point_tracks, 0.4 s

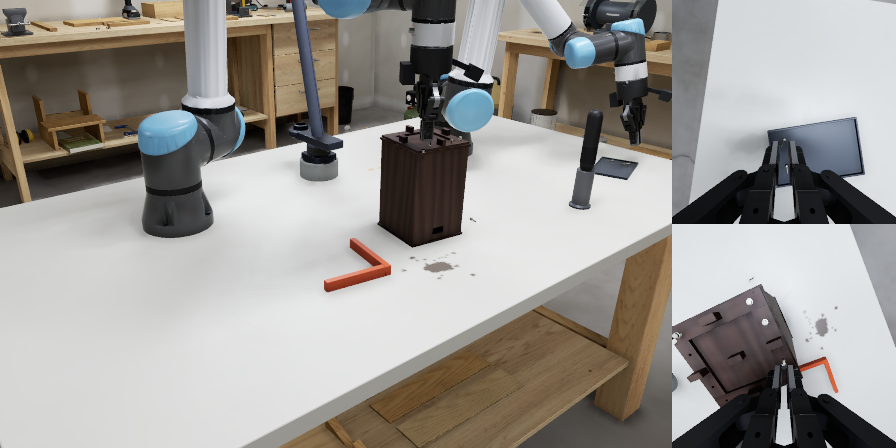R 170 -181 1125, 0 91 42, 10 42 -90, 6. L 800 -237 1610, 19 95 25, -69 31 -66, 10. Camera 544, 0 -91 -42
0: (430.0, 60.4, 1.075)
1: (424.4, 124.1, 1.137)
2: (427.6, 127.8, 1.114)
10: (631.1, 89.4, 1.581)
11: (632.2, 135.7, 1.601)
12: (636.2, 133.3, 1.620)

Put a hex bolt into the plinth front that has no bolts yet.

0: (429.0, 62.3, 1.077)
1: (423.4, 125.7, 1.140)
2: (426.8, 129.6, 1.115)
10: (630.4, 106.5, 1.595)
11: (629.7, 152.1, 1.619)
12: (633.5, 149.4, 1.639)
